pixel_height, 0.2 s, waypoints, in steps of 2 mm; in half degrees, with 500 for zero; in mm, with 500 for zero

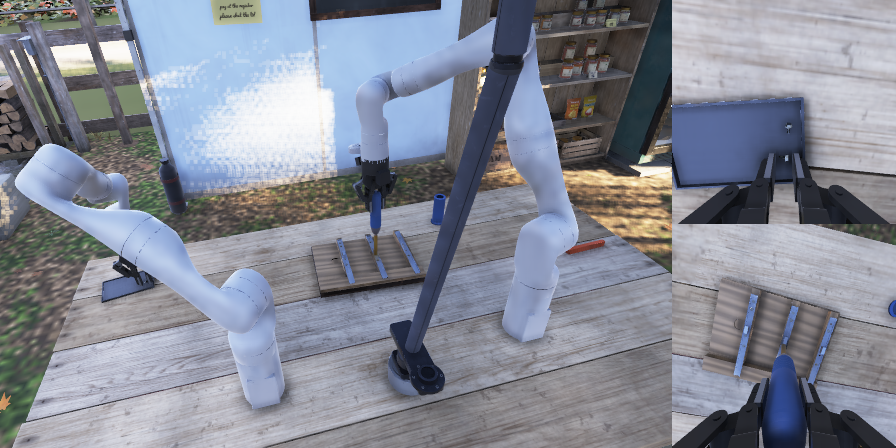R 83 613 1009, 1 100 0, 90 -1 43, 32. L -626 806 946, 0 100 0, 94 0 35, 18. Camera 1596, -3 56 83, 100 5 0

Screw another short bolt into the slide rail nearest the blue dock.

R375203489500500500490 L143277394500500500500
